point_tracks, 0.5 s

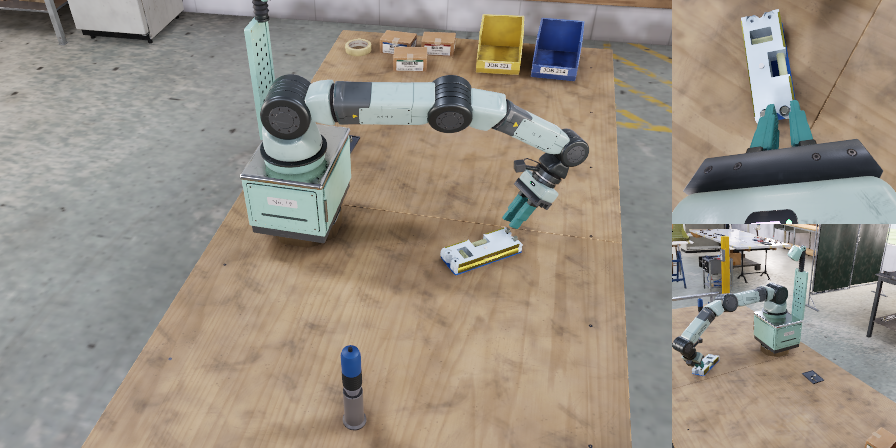R 444 -10 1703, -50 77 39, -38 -60 70, 20. Camera 1183, -5 -76 -65
0: (541.0, 181.0, 1.656)
1: (515.8, 223.6, 1.689)
2: (507.0, 214.2, 1.717)

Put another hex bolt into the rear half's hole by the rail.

0: (540.3, 179.4, 1.654)
1: (515.2, 222.2, 1.688)
2: (506.3, 212.7, 1.715)
